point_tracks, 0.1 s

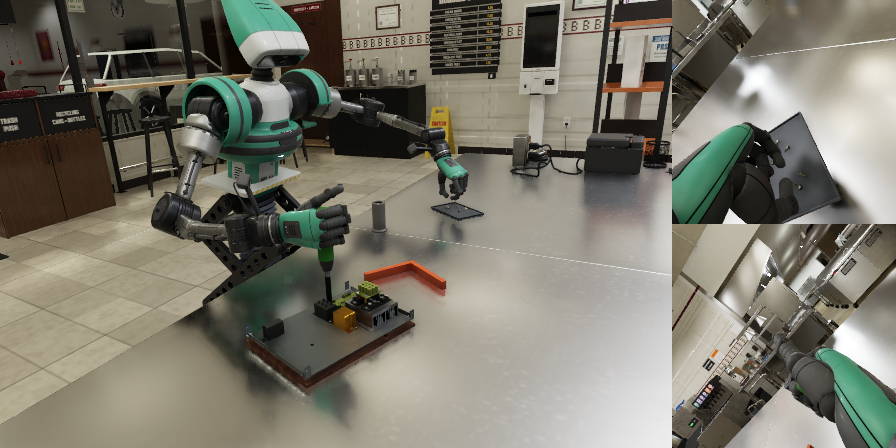R 26 -31 929, 87 -26 42, 47 15 -87, 0, tips 66 95 80, 22 46 77, 5 44 76, -11 41 75, -29 45 75. L 369 -78 1555, 6 94 33, -48 -26 84, 5, tips 17 -32 106, 18 -61 108, 7 -43 74, -10 -40 66, -21 -39 60. Base. Camera 484, -6 -94 -32
0: (292.3, 223.2, 0.879)
1: (346.1, 206.3, 0.938)
2: (351.2, 207.6, 0.920)
3: (0.066, 0.095, 0.080)
4: (0.022, 0.046, 0.077)
5: (0.005, 0.044, 0.076)
6: (-0.011, 0.041, 0.075)
7: (-0.029, 0.045, 0.075)
10: (449.7, 162.4, 1.515)
11: (446.5, 198.1, 1.565)
12: (451.8, 199.9, 1.544)
13: (0.017, -0.032, 0.106)
14: (0.018, -0.061, 0.108)
15: (0.007, -0.043, 0.074)
16: (-0.010, -0.040, 0.066)
17: (-0.021, -0.039, 0.060)
base: (0.000, 0.000, 0.000)

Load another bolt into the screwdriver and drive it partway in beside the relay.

0: (292.2, 221.3, 0.877)
1: (346.1, 204.6, 0.937)
2: (351.2, 205.8, 0.919)
3: (0.064, 0.095, 0.080)
4: (0.022, 0.046, 0.074)
5: (0.005, 0.045, 0.073)
6: (-0.012, 0.042, 0.072)
7: (-0.029, 0.045, 0.074)
10: (449.7, 162.4, 1.515)
11: (446.4, 198.1, 1.565)
12: (451.8, 199.8, 1.544)
14: (0.018, -0.062, 0.108)
15: (0.006, -0.043, 0.074)
16: (-0.010, -0.041, 0.065)
